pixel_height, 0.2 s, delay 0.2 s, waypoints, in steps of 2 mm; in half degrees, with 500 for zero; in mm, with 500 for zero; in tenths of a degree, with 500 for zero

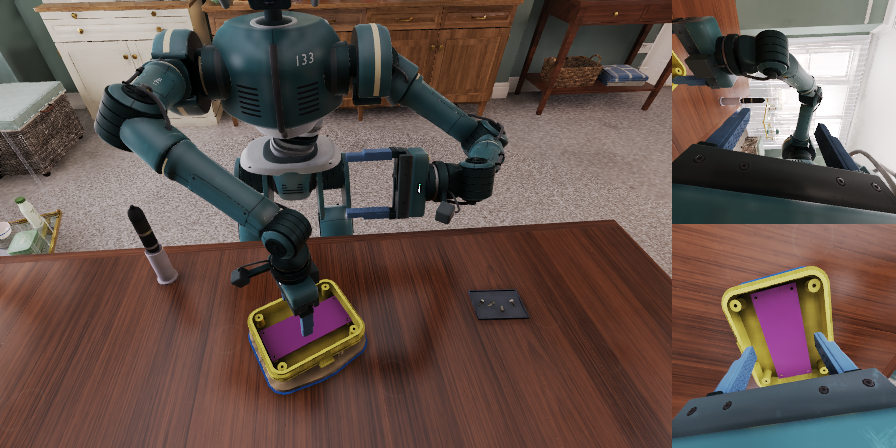R -78 593 389, -1 100 0, -49 0 87, 81. L 27 364 483, -100 1 -7, -3 -97 26, 90. Base. Camera 1462, 0 68 73, 100 0 0

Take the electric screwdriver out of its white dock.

R296309436501499499500 L352186548499500500500 B499500500
